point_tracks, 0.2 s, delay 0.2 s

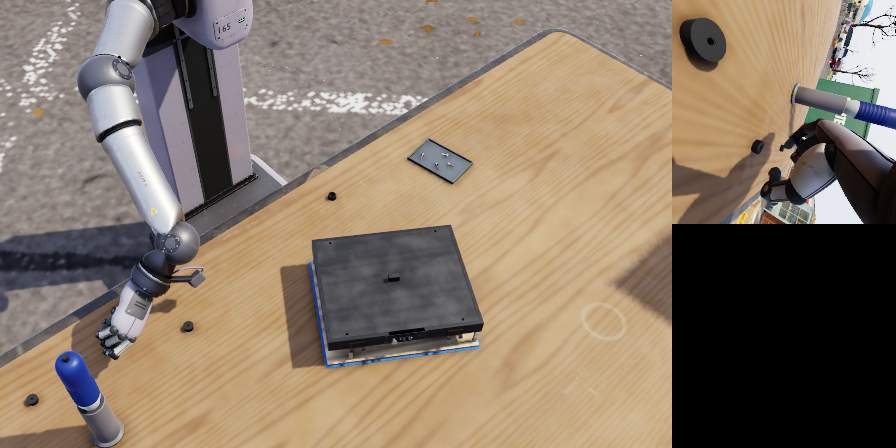R -375 183 1137, -75 40 53, -1 79 -62, 19, tips 14 18 90, 14 62 91, 5 37 62, -8 34 55. Base. Camera 1788, 1 -64 -77
0: (150.6, 310.2, 1.074)
1: (108.7, 324.4, 1.149)
2: (103.6, 345.4, 1.125)
3: (0.014, 0.018, 0.090)
4: (0.014, 0.062, 0.091)
5: (0.005, 0.037, 0.062)
6: (-0.008, 0.034, 0.055)
base: (0.000, 0.000, 0.000)

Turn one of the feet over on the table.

0: (152.2, 312.8, 1.080)
1: (109.9, 326.3, 1.155)
2: (104.7, 347.4, 1.130)
3: (0.014, 0.017, 0.090)
6: (-0.008, 0.034, 0.056)
